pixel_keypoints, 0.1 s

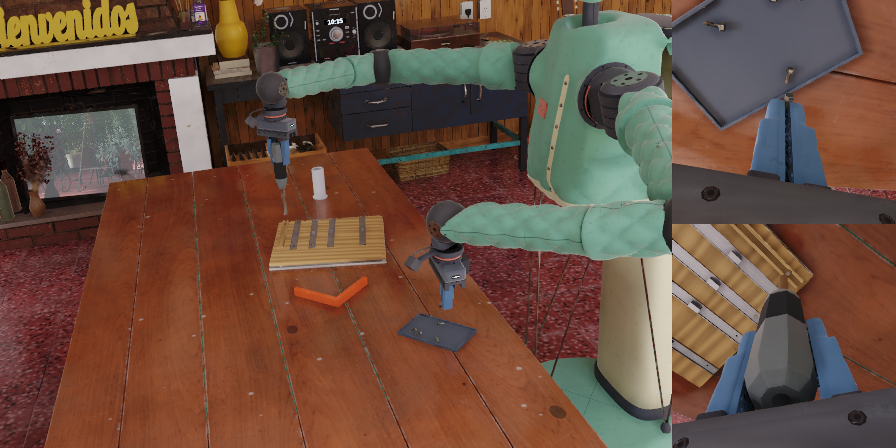R -160 -184 2180, 8 92 39, -82 -16 54, 34. L 244 172 1681, 7 85 52, -21 -50 84, 2. Camera 1659, -8 -92 -39

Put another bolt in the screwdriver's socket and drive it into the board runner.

R444339489452402493446400485 L608545496605596507605604511
